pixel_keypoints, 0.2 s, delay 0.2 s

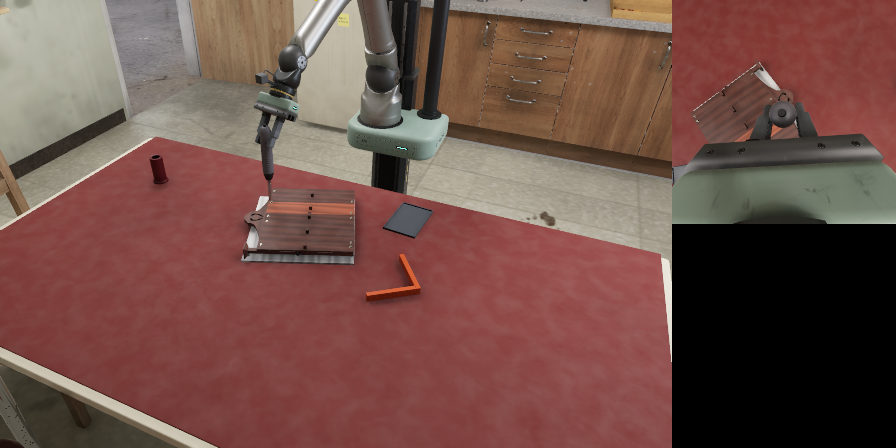R -189 -221 1378, -34 94 9, -82 -34 47, 31. Base. Camera 1616, 0 -81 -58

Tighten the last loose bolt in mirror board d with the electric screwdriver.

R444313502432379508427376497 B500500500
